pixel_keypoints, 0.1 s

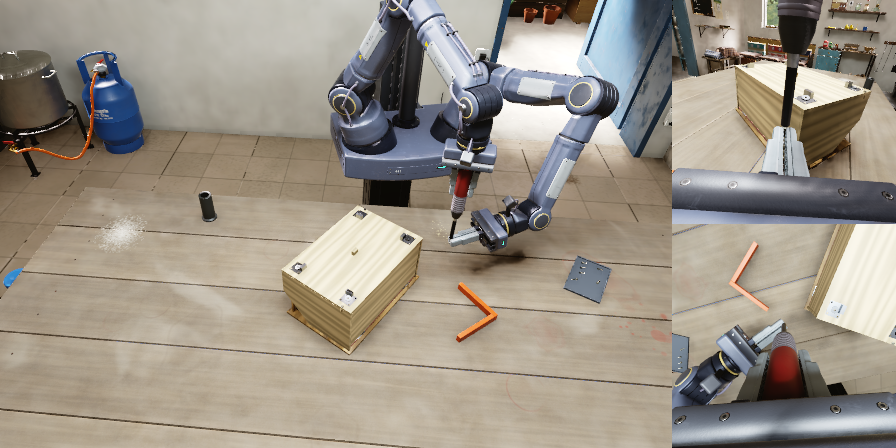R 294 -80 1152, 0 74 67, -97 -17 19, 32. L 304 43 1265, -95 30 -8, -27 -65 71, 2. Base. Camera 1033, 1 -74 -67

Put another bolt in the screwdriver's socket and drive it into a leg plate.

R633385503632451503614447502 L659502499615519496617525501
